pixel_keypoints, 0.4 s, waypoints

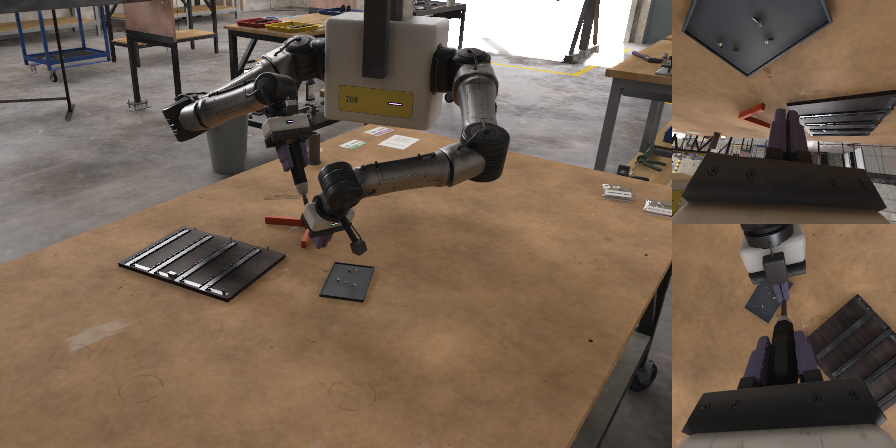R -89 -135 1360, 27 96 -11, -87 19 -45, 27. L -36 31 1327, -25 60 76, -87 20 -45, 2. Base. Camera 705, 2 -90 -43

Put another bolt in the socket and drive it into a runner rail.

R445332500463408495454409504 L495464499478517501485515499 B500500500
